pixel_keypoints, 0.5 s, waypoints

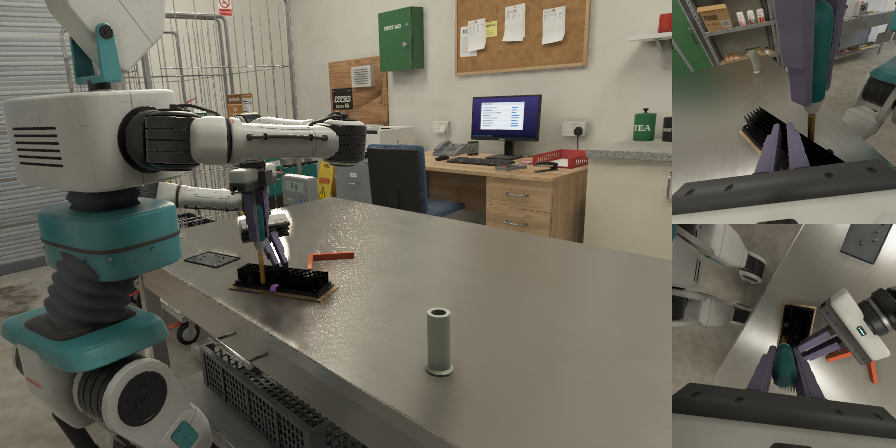R -186 26 1255, 6 97 24, 44 -25 86, 30. L -139 99 1289, 38 63 -68, -92 15 -37, 12. Base. Camera 472, -6 -97 -25

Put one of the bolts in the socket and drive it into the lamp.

R418440499421515510425512489 L430512500438559500450556500 B500500500
